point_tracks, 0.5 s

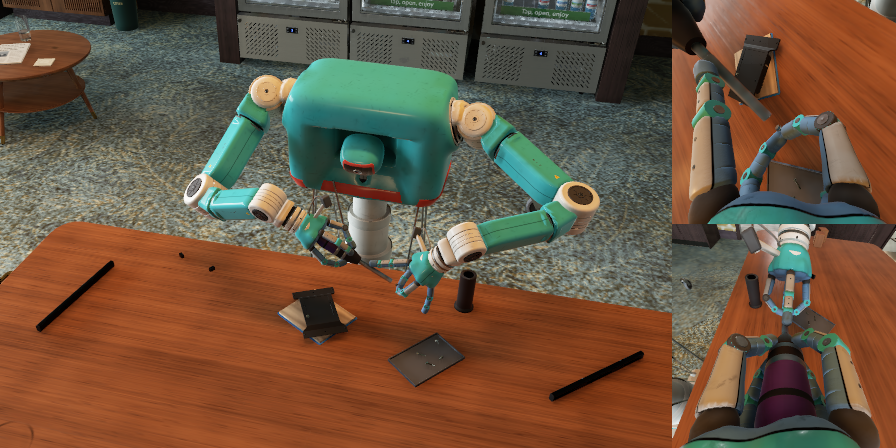R 26 65 1577, 85 53 7, -50 84 -22, 27, tips 0 -18 123, 20 0 122, 0 22 122, -20 0 122. L 144 147 1590, -63 51 59, 28 -56 78, 0, tips 0 6 110, 85 0 117, 0 -6 111, -85 0 117. Base. Camera 1156, 1 -81 -58
0: (301.8, 223.9, 1.568)
1: (351.5, 242.8, 1.583)
2: (341.1, 260.3, 1.572)
3: (0.000, -0.018, 0.123)
4: (0.020, 0.000, 0.122)
5: (0.000, 0.022, 0.122)
6: (-0.020, 0.000, 0.122)
10: (434.3, 262.3, 1.519)
11: (398.3, 284.1, 1.598)
12: (396.4, 289.6, 1.582)
13: (0.000, 0.006, 0.110)
14: (0.085, 0.000, 0.117)
15: (0.000, -0.006, 0.111)
16: (-0.085, 0.000, 0.117)
base: (0.000, 0.000, 0.000)

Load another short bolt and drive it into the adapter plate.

0: (303.6, 224.7, 1.569)
1: (351.5, 246.4, 1.581)
2: (344.5, 258.4, 1.574)
3: (-0.001, 0.005, 0.109)
4: (-0.016, 0.009, 0.094)
5: (-0.003, -0.019, 0.088)
6: (0.019, 0.009, 0.089)
10: (434.3, 262.2, 1.519)
11: (398.3, 283.9, 1.598)
12: (396.4, 289.5, 1.582)
13: (0.000, 0.005, 0.110)
14: (0.089, 0.000, 0.114)
15: (0.000, -0.002, 0.109)
16: (-0.084, 0.000, 0.117)
